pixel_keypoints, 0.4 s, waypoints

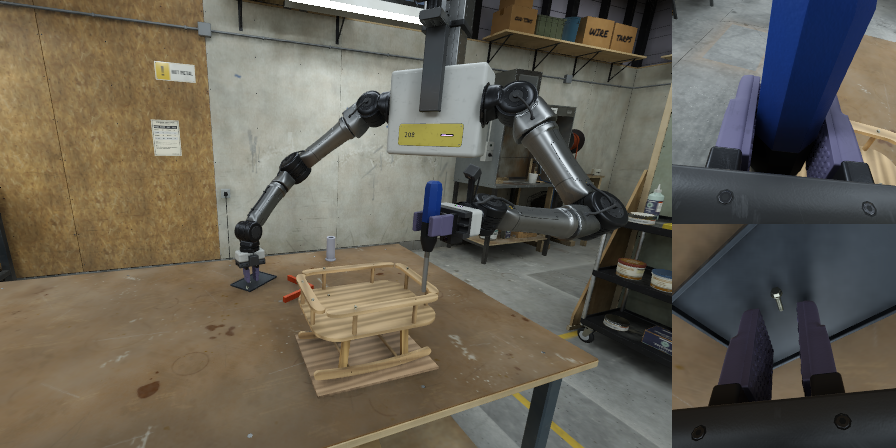R -311 196 1163, 1 98 19, 83 -11 54, 20. L 177 -1 617, -87 11 -48, -49 -23 84, 32. Base. Camera 519, 3 -97 -25

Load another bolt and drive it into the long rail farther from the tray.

R413536501409584498422580504 L630489500582495492597501508 B500500500
